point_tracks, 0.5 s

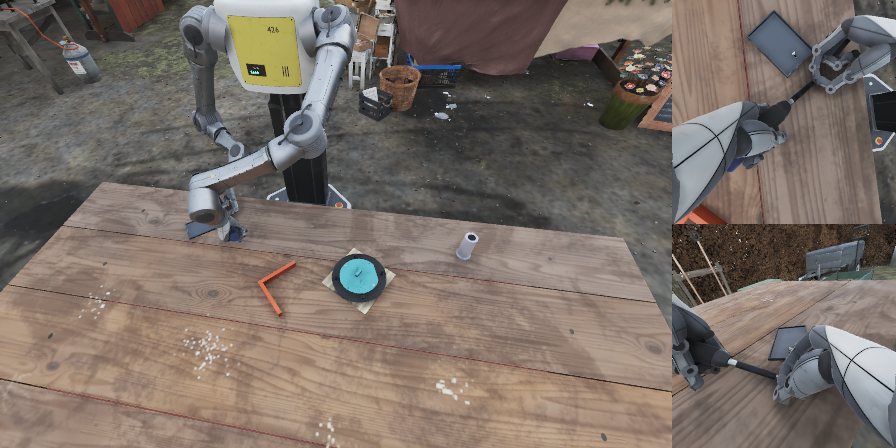R -399 -36 1149, 27 95 14, -94 29 -19, 0, tips 19 45 122, 20 57 123, 7 48 68, -11 47 60. L -293 14 1052, 70 8 71, 63 -54 -56, 0, tips 24 -80 122, 25 -83 101, 6 -52 84, -12 -40 78. Base. Camera 870, -2 -63 -78
0: (218.3, 182.4, 1.132)
1: (231.2, 212.7, 1.151)
2: (225.9, 214.2, 1.147)
3: (0.019, 0.045, 0.122)
4: (0.020, 0.057, 0.123)
5: (0.007, 0.048, 0.068)
6: (-0.011, 0.047, 0.060)
10: (215.6, 224.5, 0.967)
11: (251.1, 225.6, 1.047)
12: (248.4, 228.7, 1.058)
13: (0.024, -0.080, 0.122)
14: (0.025, -0.083, 0.101)
15: (0.006, -0.052, 0.084)
16: (-0.012, -0.040, 0.078)
base: (0.000, 0.000, 0.000)

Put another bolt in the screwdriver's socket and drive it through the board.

0: (218.4, 182.4, 1.131)
1: (231.4, 212.8, 1.149)
2: (225.9, 214.4, 1.145)
3: (0.020, 0.055, 0.118)
4: (0.022, 0.048, 0.118)
6: (-0.011, 0.046, 0.060)
10: (212.7, 221.0, 0.971)
11: (248.9, 223.5, 1.046)
12: (246.3, 226.7, 1.058)
13: (0.028, -0.096, 0.109)
14: (0.025, -0.077, 0.099)
15: (0.006, -0.051, 0.080)
16: (-0.013, -0.042, 0.073)
